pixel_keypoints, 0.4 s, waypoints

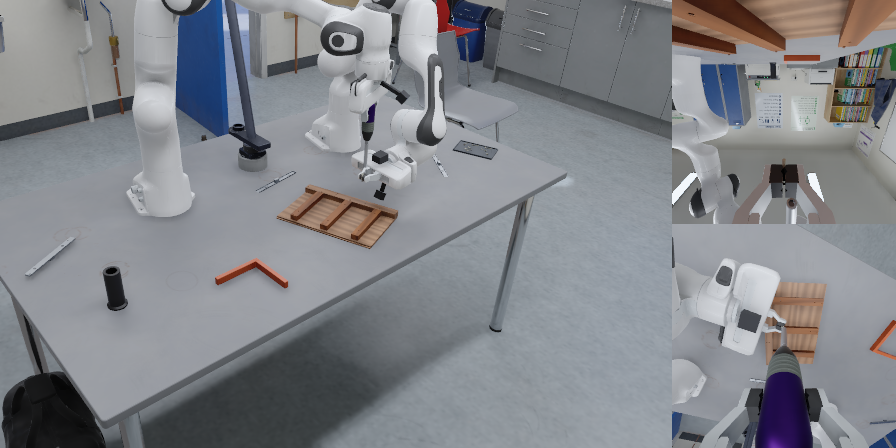R 89 -301 1685, -4 84 54, -43 47 -77, 35. L 84 -137 1803, -75 40 -53, 67 43 -61, 2. Camera 986, 4 -84 -54

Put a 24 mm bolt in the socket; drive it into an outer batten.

R534270499533332491530336507 L556407500531432499524425501
